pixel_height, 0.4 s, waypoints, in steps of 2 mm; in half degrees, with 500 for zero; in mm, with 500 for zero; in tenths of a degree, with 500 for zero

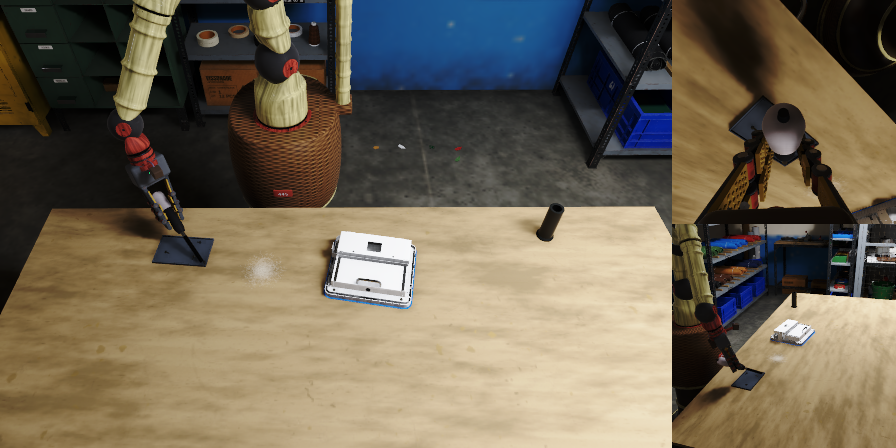R -445 1049 952, 23 94 -25, 74 -1 68, 29. Base. Camera 1893, 0 75 66, 100 0 0

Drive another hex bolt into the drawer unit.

R171217422500500500471 B500499500
